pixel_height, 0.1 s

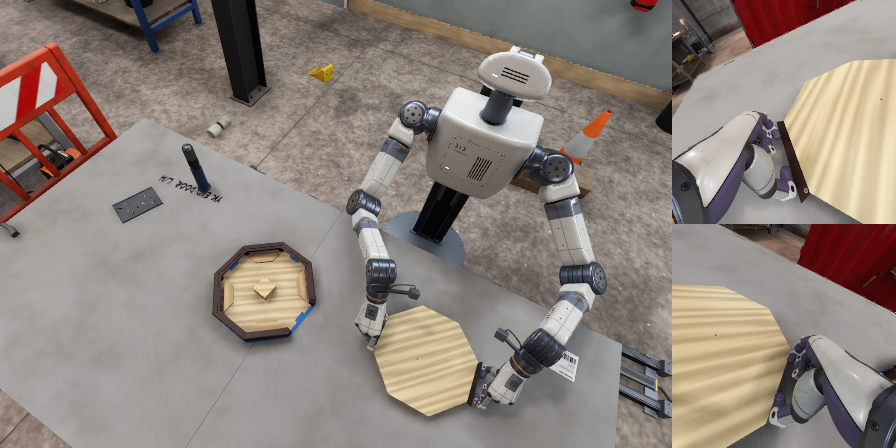R 180 1033 271, 26 96 -13, -46 1 -89, 30, tips 15 15 107, 16 77 107, 6 44 74, -10 40 66, -21 39 60. L 449 1033 136, -26 96 13, 44 0 90, 27, tips 13 -19 106, 16 -77 108, 6 -44 72, -10 -41 65, -21 -39 59. Base. Camera 1048, 4 84 54, 100 -5 0

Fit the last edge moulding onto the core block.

R383332049499500500501t509499499i500501500m500500500r500500500l501500500 L477380049500502501501t503502501i500501499m500500500l500500500 B500500500
